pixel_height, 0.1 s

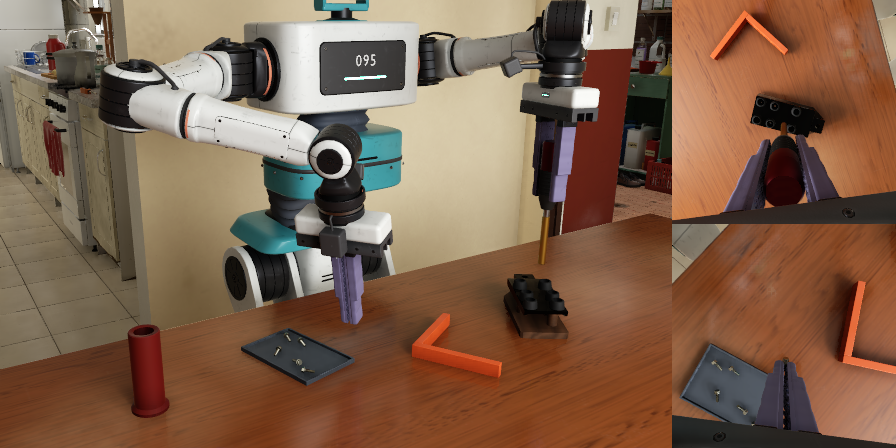R 22 417 929, 9 98 19, 91 0 -42, 3. L 339 260 1049, -1 100 0, -34 0 94, 32. Base. Camera 480, 0 29 96, 100 0 0

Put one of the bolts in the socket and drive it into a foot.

R379301072516522490497 L546189221496500512490 B500500500
